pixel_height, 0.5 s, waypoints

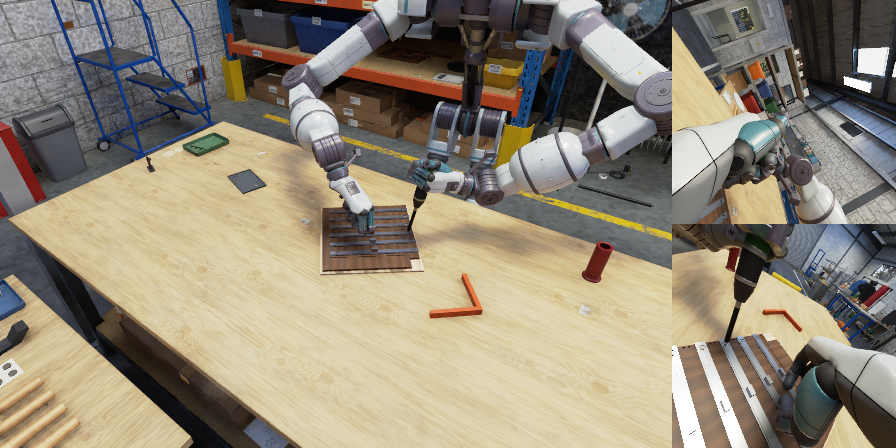R 47 784 1010, 0 100 -1, 54 -1 -84, 1, tips 24 43 133, 27 74 135, 8 54 93. L 180 590 1072, -80 -24 55, 56 4 83, 0, tips 71 -123 96, 31 -47 87, 7 -44 81. Base. Camera 844, -2 60 80, 100 3 0

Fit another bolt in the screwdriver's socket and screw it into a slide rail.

R358229060500500500499t500500500i500500500m500500500 L404162251499495499500t500500500i500499497m500498497 B500500500
